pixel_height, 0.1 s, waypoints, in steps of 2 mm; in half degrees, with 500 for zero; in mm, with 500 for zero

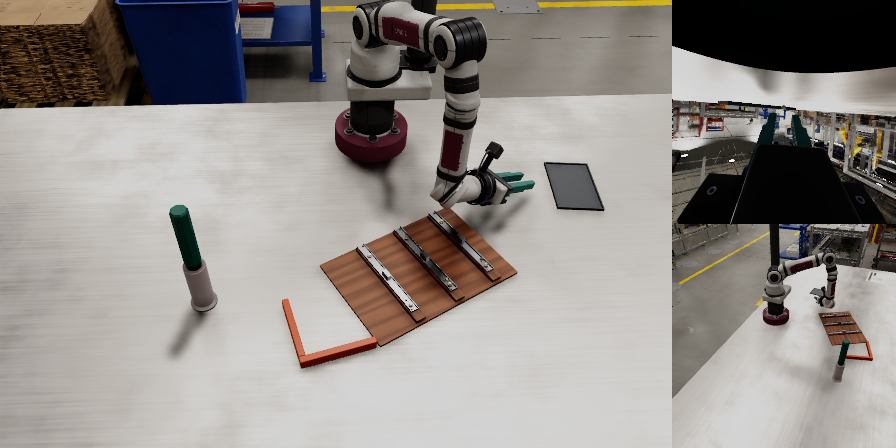R 399 806 909, 78 36 52, -55 0 83, 21. Camera 1591, 0 72 70, 100 0 0

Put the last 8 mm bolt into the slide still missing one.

R522181391500499500500
